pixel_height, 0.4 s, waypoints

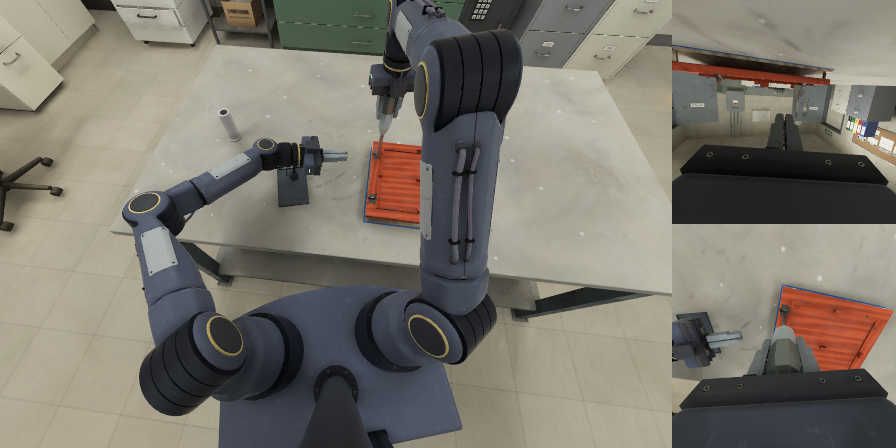R 137 475 577, -1 100 0, 99 1 14, 34. L 21 593 532, 97 18 14, -14 0 99, 2. Base. Camera 688, 0 89 45, 100 0 0

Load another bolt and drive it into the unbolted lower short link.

R387090281500500500467 L342155095500500500499 B500500500
